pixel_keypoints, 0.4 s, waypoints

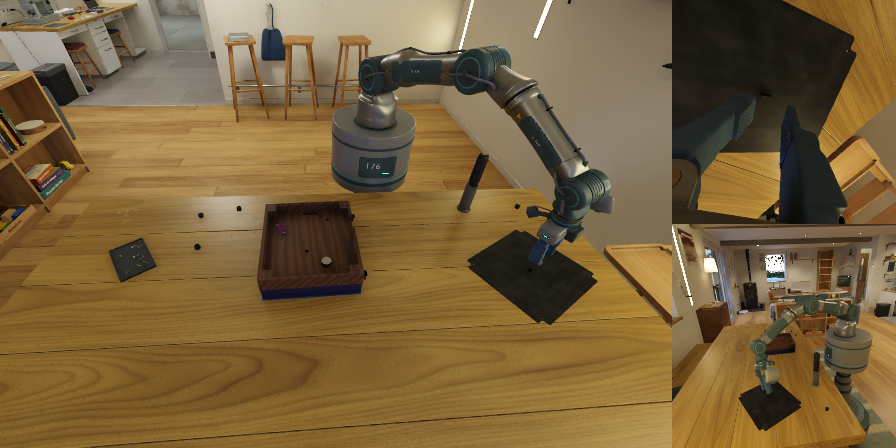R 598 76 874, 20 62 76, 82 -53 21, 36. Base. Camera 1467, 2 -75 -67

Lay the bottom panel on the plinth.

R721503499700551496712534499 B500501500
